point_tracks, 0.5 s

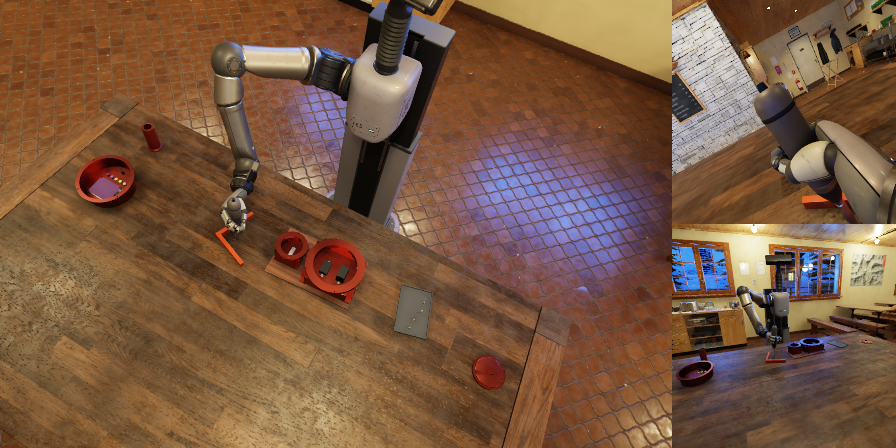R -256 10 1160, 47 85 -23, -86 38 -34, 0, tips 13 38 102, 18 46 104, 4 40 103, -10 43 101. Base. Camera 1168, 10 -51 -85
0: (222.7, 189.7, 1.187)
1: (244.2, 225.3, 1.163)
2: (237.3, 228.1, 1.156)
3: (0.013, 0.038, 0.102)
4: (0.018, 0.046, 0.104)
5: (0.004, 0.040, 0.103)
6: (-0.010, 0.043, 0.101)
base: (0.000, 0.000, 0.000)

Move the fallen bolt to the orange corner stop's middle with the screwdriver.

0: (227.9, 190.6, 1.187)
1: (249.5, 226.2, 1.163)
2: (242.7, 229.0, 1.156)
3: (0.014, 0.041, 0.101)
4: (0.017, 0.039, 0.101)
6: (-0.010, 0.042, 0.101)
